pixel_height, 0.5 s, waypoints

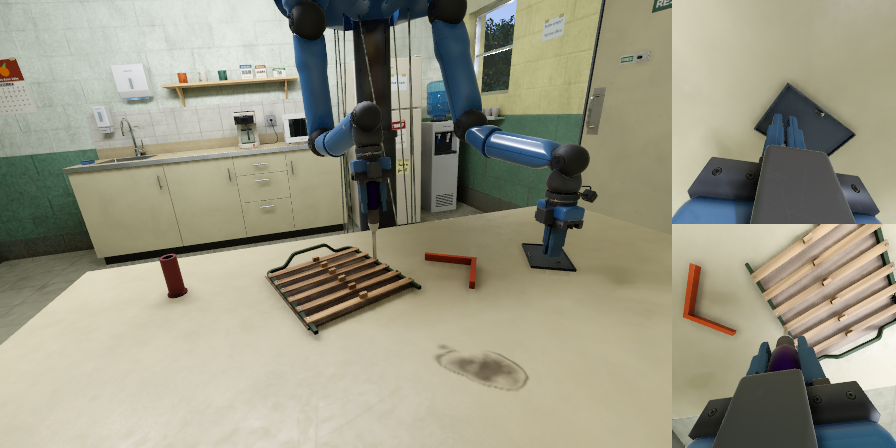R 78 241 790, 2 99 -16, -99 0 -16, 38. L 512 371 729, -3 100 -1, -9 0 100, 8. Base. Camera 412, -3 33 94, 100 8 0

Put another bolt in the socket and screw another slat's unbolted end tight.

R373205175500500500491 L551250040500500500501 B500500500
